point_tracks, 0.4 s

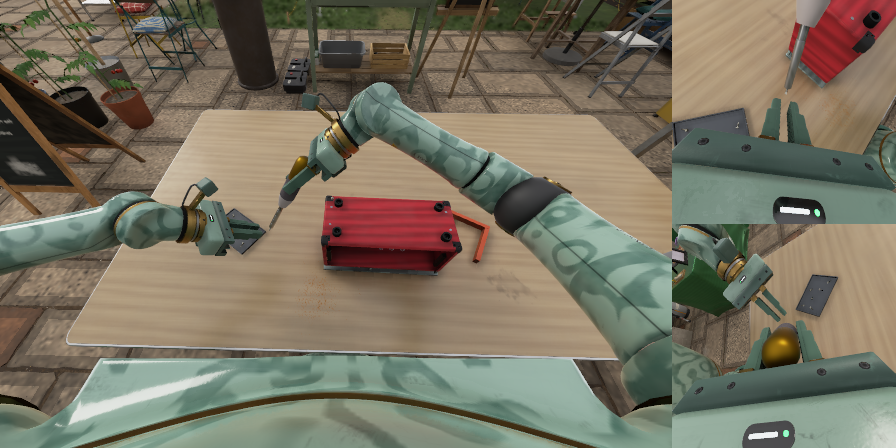R -93 -87 469, -77 51 39, -3 -63 77, 34. L -191 16 526, 61 11 79, 49 73 -47, 11. Base. Head 0 57. Camera 590, 0 -54 -84
0: (334.3, 144.3, 0.423)
1: (288.9, 187.9, 0.449)
2: (291.9, 175.3, 0.490)
10: (197.9, 224.9, 0.431)
11: (255.7, 235.0, 0.518)
12: (251.5, 225.1, 0.533)
base: (0.000, 0.000, 0.000)
head: (0.000, 0.996)

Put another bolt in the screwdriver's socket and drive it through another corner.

0: (334.6, 144.0, 0.423)
1: (289.3, 186.4, 0.452)
2: (291.8, 176.1, 0.486)
10: (196.4, 225.1, 0.430)
11: (254.6, 235.3, 0.517)
12: (250.5, 225.4, 0.532)
